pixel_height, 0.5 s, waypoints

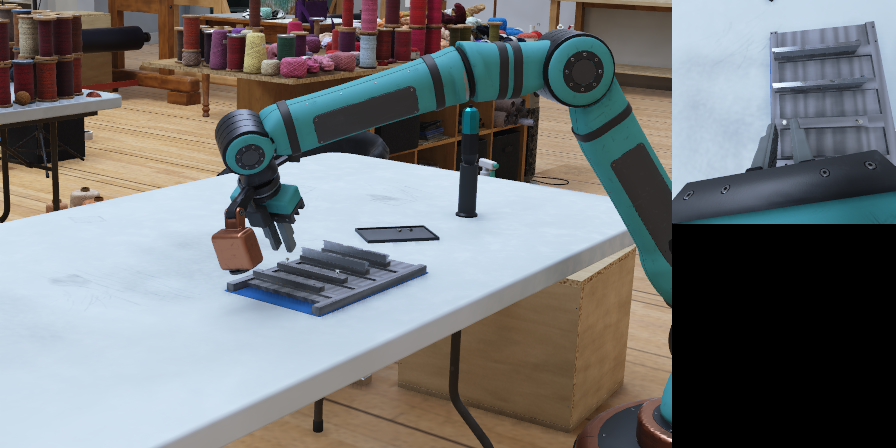R -79 508 1834, 26 86 44, 88 -3 -47, 18. Base. Camera 572, 1 25 97, 100 -2 0

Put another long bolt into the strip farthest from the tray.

R287234077496508503497 B500500500
